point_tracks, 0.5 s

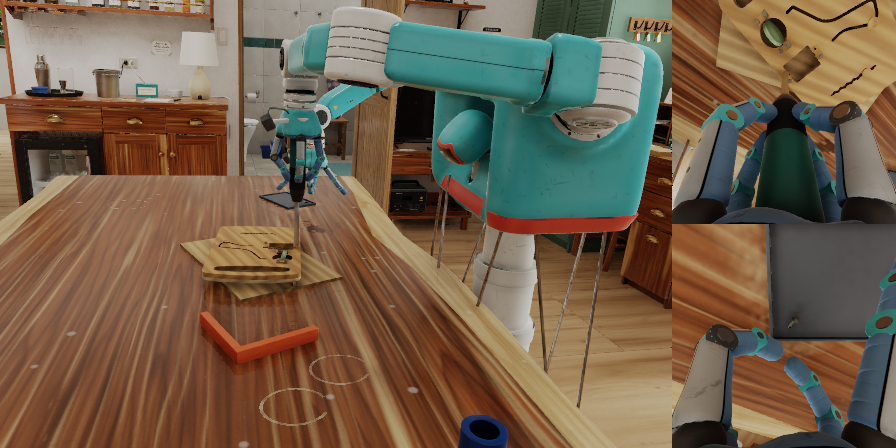R -68 -88 1500, -5 95 30, 9 -30 95, 7, tips 0 -10 111, 93 0 111, 0 10 111, -92 0 112. L -74 -95 1030, -5 95 30, -99 0 -16, 24, tips 0 19 122, 17 0 122, 0 -19 123, -21 0 123. Base. Camera 1166, 5 -95 -30
0: (312.2, 149.6, 1.464)
1: (310.1, 193.0, 1.487)
2: (311.4, 190.7, 1.513)
3: (0.000, -0.010, 0.111)
4: (0.093, 0.000, 0.111)
5: (0.000, 0.010, 0.111)
6: (-0.092, 0.000, 0.112)
10: (298.6, 111.0, 0.994)
11: (285.3, 173.7, 1.026)
12: (308.1, 174.1, 1.033)
13: (0.000, 0.019, 0.122)
14: (0.017, 0.000, 0.122)
15: (0.000, -0.019, 0.123)
16: (-0.021, 0.000, 0.123)
base: (0.000, 0.000, 0.000)

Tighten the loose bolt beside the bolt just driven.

0: (312.2, 149.7, 1.464)
1: (310.1, 193.1, 1.487)
2: (311.4, 190.8, 1.513)
4: (0.097, 0.000, 0.108)
6: (-0.096, 0.000, 0.108)
10: (298.0, 114.0, 0.995)
11: (288.6, 176.7, 1.028)
12: (303.6, 176.9, 1.033)
13: (-0.002, -0.008, 0.104)
14: (-0.015, 0.001, 0.098)
15: (-0.008, 0.019, 0.094)
16: (0.018, 0.001, 0.093)
